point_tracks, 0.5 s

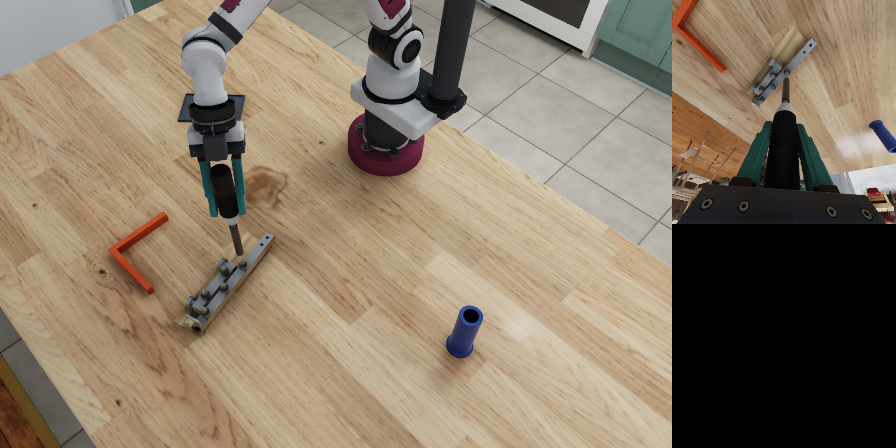R -174 -26 920, 4 87 49, 99 -9 6, 34. Camera 940, 0 -60 -80
0: (215.9, 136.3, 0.861)
1: (210.1, 208.0, 0.918)
2: (243.6, 205.2, 0.921)

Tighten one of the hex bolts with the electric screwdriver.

0: (217.7, 142.4, 0.874)
1: (216.2, 212.3, 0.932)
2: (240.7, 210.3, 0.935)
